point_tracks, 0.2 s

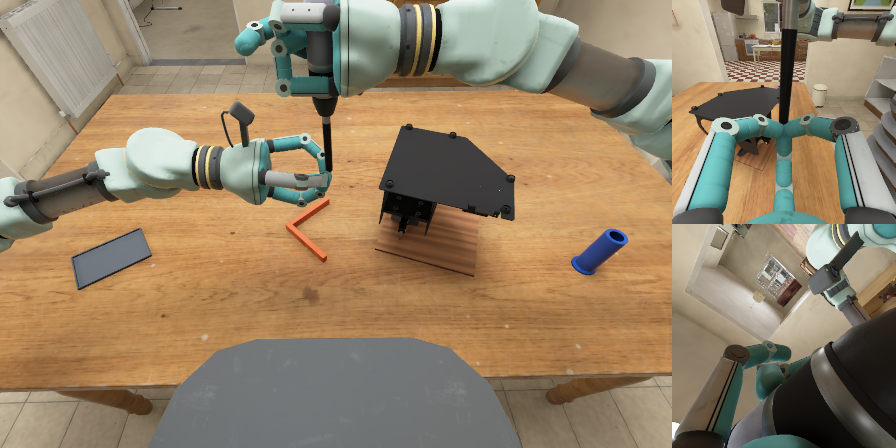R -92 -170 302, -100 2 1, 1 87 -50, 2, tips 0 0 136, -4 -3 82, 14 -16 79. L -7 -68 451, 99 5 9, 6 35 -94, 0, tips 0 8 132, 5 -5 131, -8 -4 131. Base. Camera 593, 0 -63 -77
0: (364.9, 42.1, 0.300)
1: (240.8, 38.5, 0.307)
2: (237.6, 51.9, 0.296)
3: (0.000, 0.000, 0.136)
4: (-0.004, -0.003, 0.082)
5: (0.014, -0.016, 0.079)
10: (244.8, 169.3, 0.441)
11: (330.7, 176.7, 0.442)
12: (330.0, 173.8, 0.461)
13: (0.000, 0.008, 0.132)
14: (0.005, -0.005, 0.131)
15: (-0.008, -0.004, 0.131)
base: (0.000, 0.000, 0.000)

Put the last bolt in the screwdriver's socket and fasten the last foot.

0: (363.6, 46.1, 0.303)
1: (240.5, 41.2, 0.310)
2: (237.1, 55.7, 0.298)
4: (0.008, 0.018, 0.022)
5: (-0.022, 0.002, 0.020)
10: (244.6, 168.4, 0.439)
11: (330.8, 175.7, 0.440)
12: (330.1, 172.8, 0.459)
13: (0.000, 0.005, 0.130)
14: (-0.001, 0.000, 0.126)
15: (-0.002, -0.001, 0.128)
